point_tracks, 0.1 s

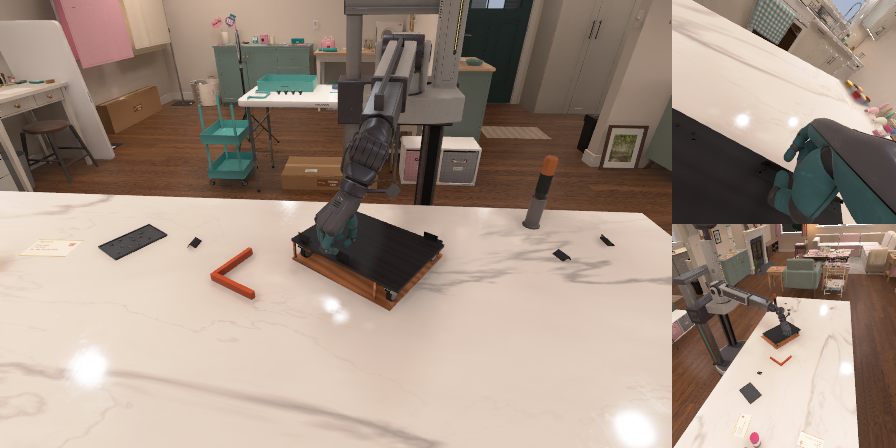R 9 63 842, 7 81 59, -76 42 -50, 2, tips 17 33 104, 18 63 105, 7 36 86, -9 31 78, -18 33 70. Base. Camera 573, -1 -86 -52
0: (335.6, 206.8, 0.772)
1: (342.6, 248.4, 0.848)
2: (335.4, 252.7, 0.837)
3: (0.017, 0.033, 0.104)
4: (0.018, 0.063, 0.105)
5: (0.007, 0.036, 0.086)
6: (-0.009, 0.031, 0.078)
7: (-0.018, 0.033, 0.070)
base: (0.000, 0.000, 0.000)

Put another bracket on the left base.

0: (331.9, 201.3, 0.771)
1: (339.2, 243.4, 0.847)
2: (332.0, 247.7, 0.836)
